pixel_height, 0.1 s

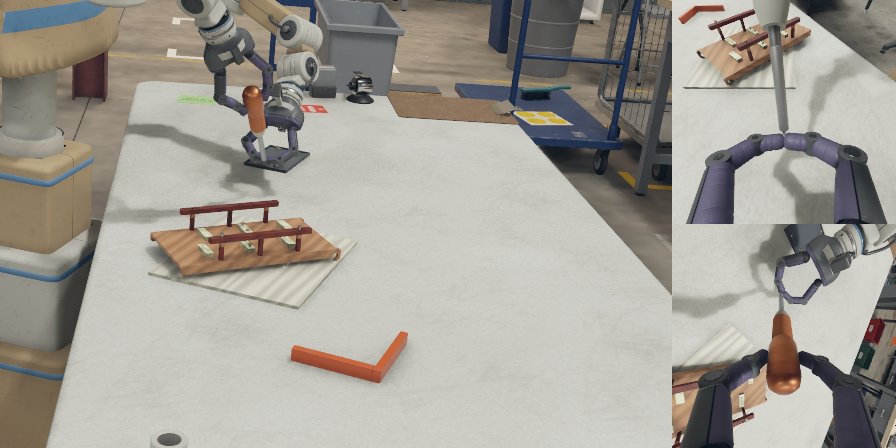R -99 516 1906, 40 85 36, 74 -52 41, 29, tips 0 -24 145, 0 21 146. L -76 672 2027, -20 65 -74, -97 0 26, 0, tips 0 7 128, 0 -6 129. Base. Camera 739, 3 36 93, 100 -9 0

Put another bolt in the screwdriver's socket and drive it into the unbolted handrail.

R251100224502509509485t500524490i500465482 L263163068500500500500t500495497i500511491 B500500500
